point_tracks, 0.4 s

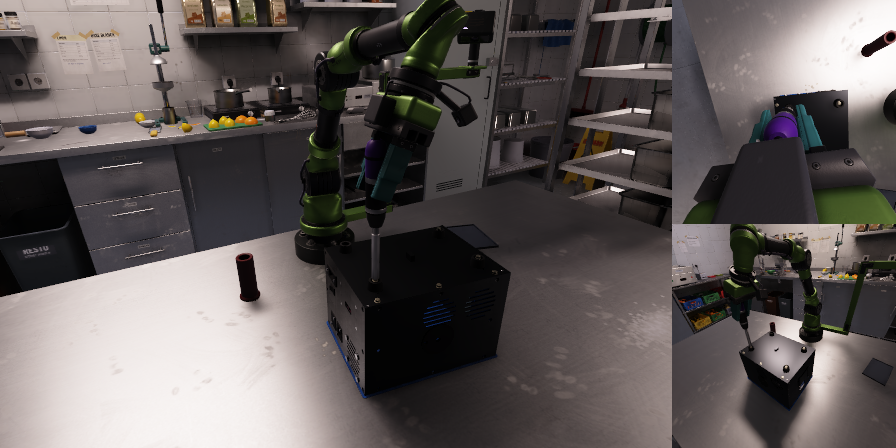R 55 -51 526, -33 91 24, -39 -36 84, 34. Camera 524, -3 -91 -42
0: (406.8, 100.3, 0.497)
1: (384.3, 191.9, 0.503)
2: (365.3, 180.9, 0.549)

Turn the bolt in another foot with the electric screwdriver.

0: (406.4, 99.4, 0.498)
1: (377.6, 187.2, 0.518)
2: (370.6, 183.2, 0.535)
